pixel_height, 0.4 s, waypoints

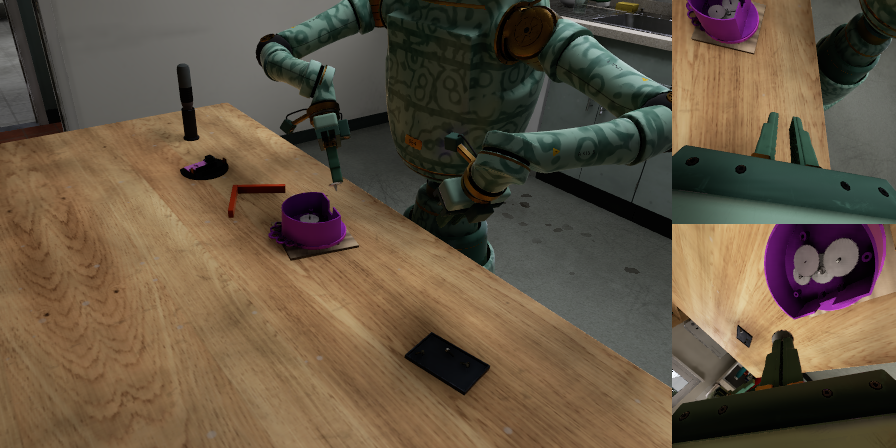R 13 500 1020, 22 79 -58, 5 58 81, 1. L 214 494 847, -20 82 54, 94 0 35, 16. Base. Camera 649, 1 52 86, 100 -2 0

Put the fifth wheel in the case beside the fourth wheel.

R331184135538562491499 L448218155500500500500
